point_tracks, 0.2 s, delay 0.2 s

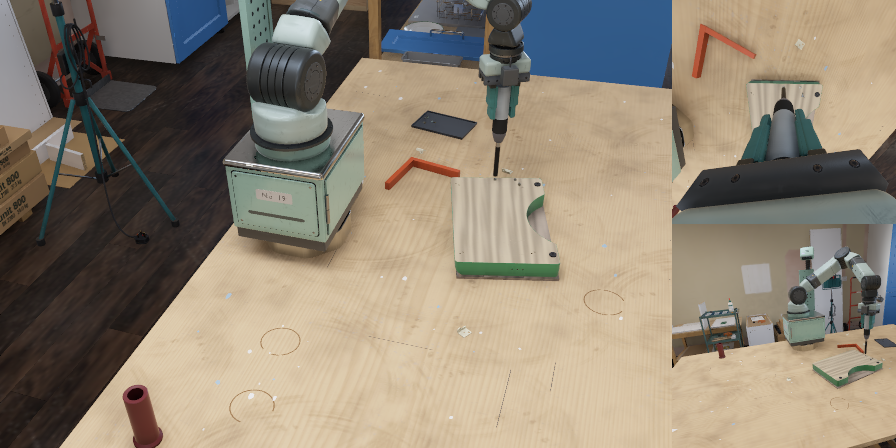R 352 -241 1626, 5 82 57, 99 -11 6, 32. Camera 1749, -5 -81 -58
0: (504.3, 56.8, 1.558)
1: (488.2, 111.1, 1.624)
2: (512.0, 108.8, 1.628)

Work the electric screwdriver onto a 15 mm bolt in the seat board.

0: (504.1, 57.5, 1.563)
1: (495.4, 110.8, 1.630)
2: (504.5, 109.9, 1.632)
